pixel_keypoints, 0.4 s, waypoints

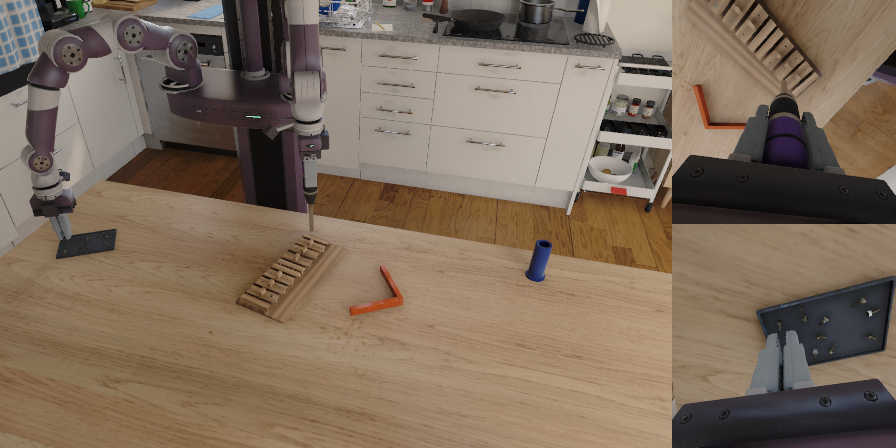R -742 26 1407, 2 85 53, 98 -13 16, 8. L -62 -113 1236, 0 82 58, -11 -58 81, 36. Base. Camera 876, 0 -81 -58

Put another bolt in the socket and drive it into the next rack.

R215456501222516501236513502 L472359500472421496474436503 B500500500
